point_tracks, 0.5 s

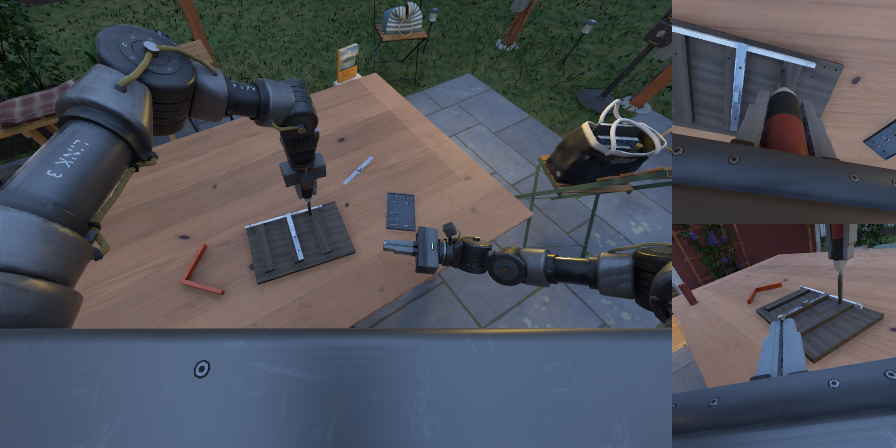R 135 57 672, -98 -10 16, 17 -85 50, 2. L -85 -93 754, 0 50 87, 94 -30 17, 32. Base. Head 0 60. Camera 751, 0 -50 -87
0: (435.1, 250.2, 0.652)
1: (386.7, 248.5, 0.667)
2: (387.3, 241.1, 0.677)
10: (301.4, 162.4, 0.651)
11: (314.3, 188.9, 0.759)
12: (297.3, 193.7, 0.750)
base: (0.000, 0.000, 0.000)
head: (-0.001, 1.048)

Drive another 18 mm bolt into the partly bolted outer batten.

0: (435.0, 250.0, 0.653)
1: (386.6, 248.1, 0.668)
2: (387.1, 241.2, 0.678)
10: (273.1, 173.4, 0.648)
11: (298.2, 193.8, 0.752)
12: (289.1, 198.5, 0.755)
head: (0.001, 1.046)
